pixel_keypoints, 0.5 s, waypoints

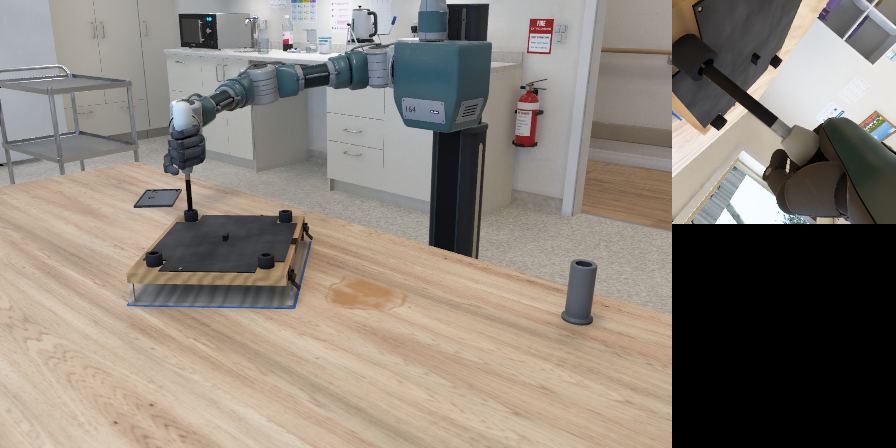R -332 -118 1212, -47 38 -80, 88 28 -39, 0, tips 35 64 103, 20 38 67, 6 37 67, -9 33 63, -22 32 59. Base. Camera 472, -1 -95 -32

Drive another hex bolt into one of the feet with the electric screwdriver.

R368385500324410501332414501t499501500i501508491m499508494r498509492l500508490 B500500500
